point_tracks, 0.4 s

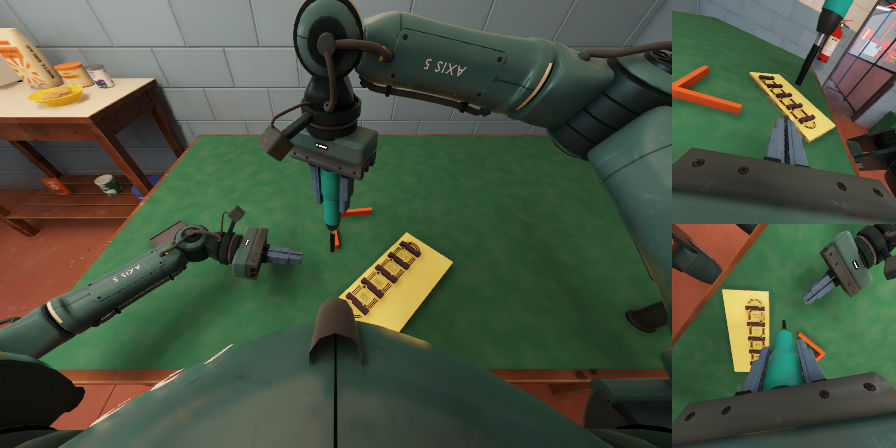R -6 -40 369, 0 67 75, -87 -37 33, 35. L -88 75 500, 97 17 19, 4 63 -78, 3. Base. Head 0 48. Camera 505, 0 -67 -74
0: (330.4, 126.5, 0.279)
1: (346.3, 204.1, 0.360)
2: (317.6, 193.1, 0.378)
10: (239.3, 248.7, 0.477)
11: (295.2, 260.5, 0.491)
12: (296.2, 252.9, 0.508)
base: (0.000, 0.000, 0.000)
head: (-0.001, 0.836)

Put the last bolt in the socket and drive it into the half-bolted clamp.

0: (330.5, 125.8, 0.279)
1: (337.2, 200.2, 0.365)
2: (326.1, 196.0, 0.371)
10: (268.0, 253.8, 0.485)
11: (322.9, 263.7, 0.491)
12: (323.3, 254.0, 0.508)
head: (-0.004, 0.835)
